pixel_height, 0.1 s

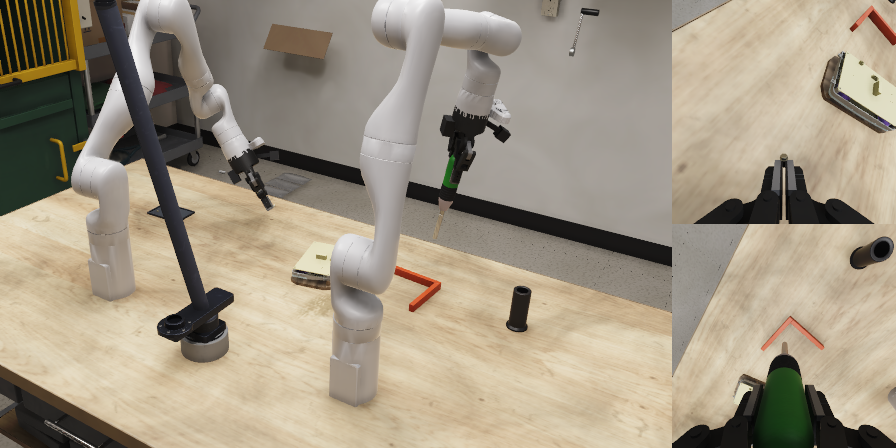R 278 593 1468, -15 98 10, 8 11 -99, 36. L -171 821 1767, 51 80 -32, 5 -39 -92, 2. Camera 917, 1 45 89, 100 -2 0

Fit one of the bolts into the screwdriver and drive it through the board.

R433163321504496505490 L278201100506516485498
